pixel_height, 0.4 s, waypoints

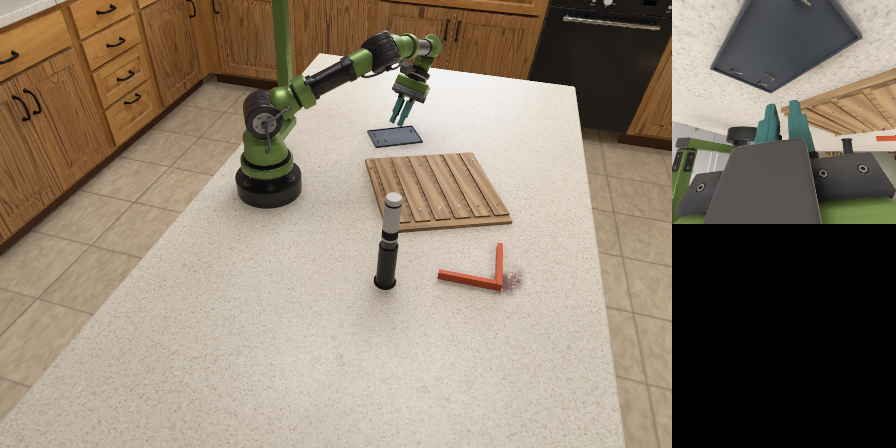R 185 700 1266, -39 81 -45, 87 15 -48, 14. Camera 772, 1 66 75, 100 -1 0

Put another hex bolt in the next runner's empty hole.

R385118065478457507500
